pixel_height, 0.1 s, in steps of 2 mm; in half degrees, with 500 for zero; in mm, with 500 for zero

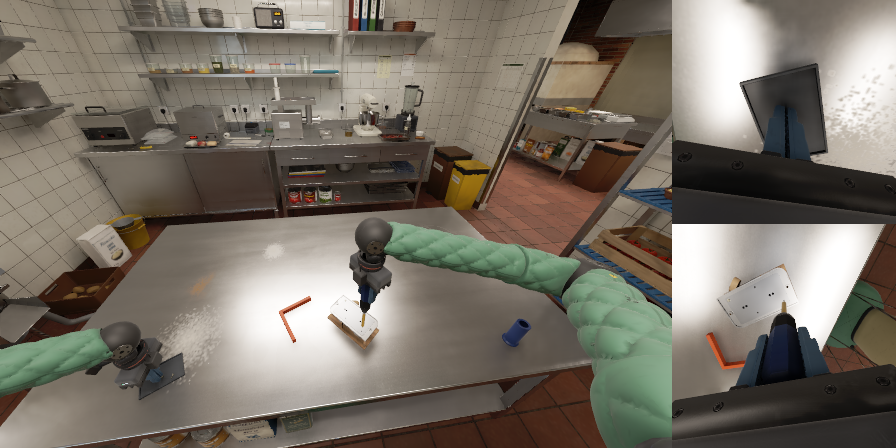R 89 530 405, 0 100 0, 59 0 -80, 32. L -537 763 284, 0 100 0, -13 0 99, 2. Camera 1538, 0 58 82, 100 0 0

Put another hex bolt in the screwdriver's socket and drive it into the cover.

R365293503500500500490 L155376387500500500499
